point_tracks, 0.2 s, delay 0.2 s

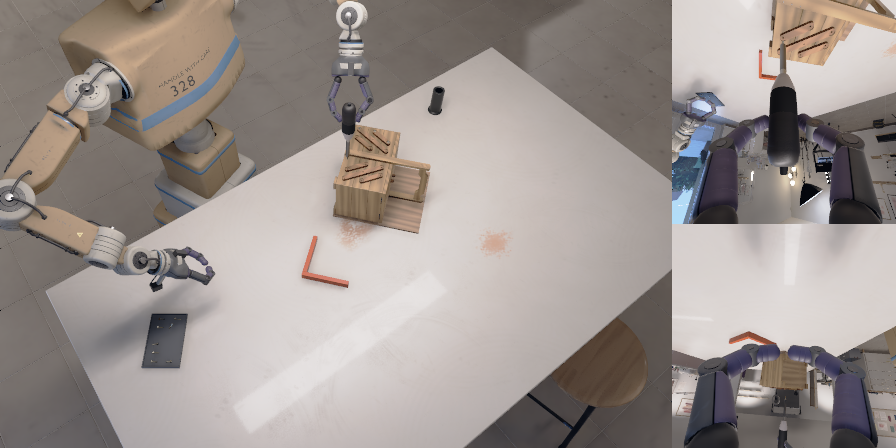R -328 109 1437, 56 11 82, -58 -66 48, 7, tips 0 -12 130, 0 12 130. L 33 -269 1387, -2 94 34, 100 2 1, 28, tips 0 22 145, 0 -23 146. Base. Camera 2135, 0 -55 -84
0: (171.3, 262.6, 1.338)
1: (211.0, 268.8, 1.430)
2: (206.1, 261.4, 1.443)
3: (0.000, -0.012, 0.130)
4: (0.000, 0.012, 0.130)
10: (349.6, 65.8, 1.346)
11: (357.7, 115.7, 1.387)
12: (338.6, 115.3, 1.387)
13: (0.000, 0.022, 0.145)
14: (0.000, -0.023, 0.146)
base: (0.000, 0.000, 0.000)

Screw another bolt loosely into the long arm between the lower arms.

0: (161.3, 282.6, 1.320)
1: (188.3, 298.1, 1.423)
2: (182.7, 290.8, 1.435)
10: (371.2, 56.1, 1.363)
11: (378.8, 105.1, 1.405)
12: (366.0, 105.9, 1.402)
13: (0.000, -0.005, 0.133)
14: (0.000, 0.018, 0.124)
